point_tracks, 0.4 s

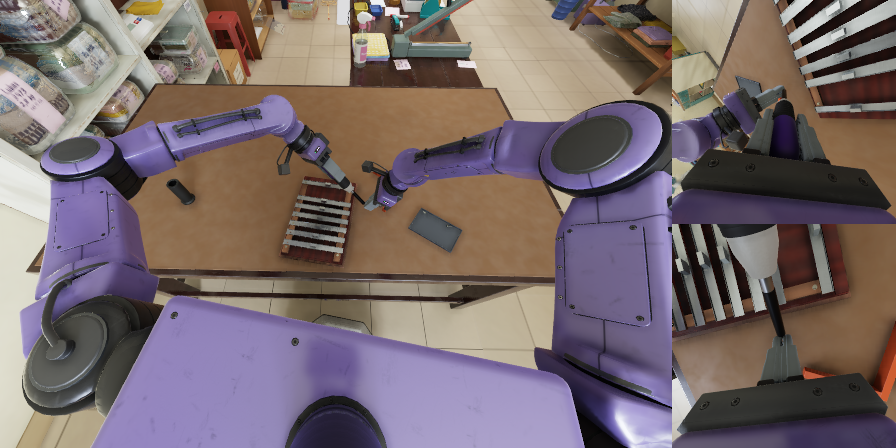R 108 -60 732, -37 36 86, 24 -85 46, 2. L -1 -140 644, 63 49 60, -50 -34 80, 31. Base. Camera 668, 0 -48 -88
0: (390.2, 185.4, 0.629)
1: (368.1, 207.0, 0.727)
2: (369.2, 201.5, 0.737)
10: (304.7, 143.7, 0.571)
11: (330.5, 172.0, 0.664)
12: (339.4, 175.0, 0.623)
base: (0.000, 0.000, 0.000)

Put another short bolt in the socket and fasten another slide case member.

0: (390.7, 184.6, 0.626)
1: (368.3, 206.1, 0.724)
2: (369.3, 200.9, 0.733)
10: (305.0, 144.1, 0.572)
11: (331.2, 173.3, 0.660)
12: (339.5, 174.0, 0.628)
